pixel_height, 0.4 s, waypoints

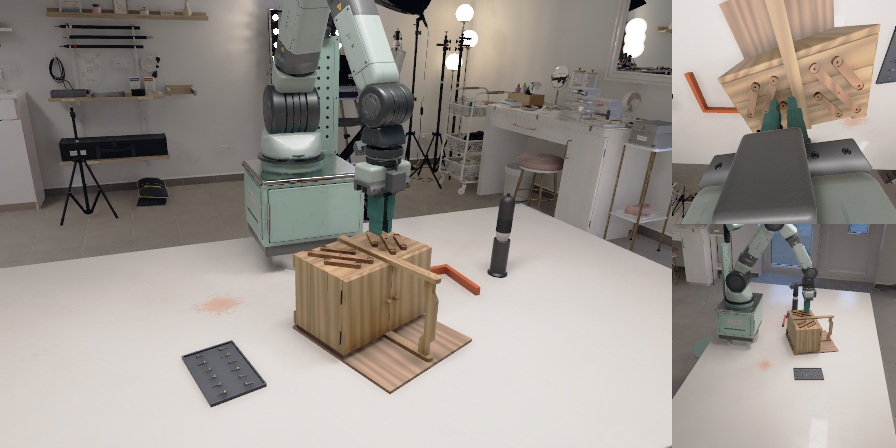R 89 338 889, 1 100 0, -81 1 -58, 13. Camera 549, 1 35 94, 100 -2 0

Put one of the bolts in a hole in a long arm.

R355242210500446501500
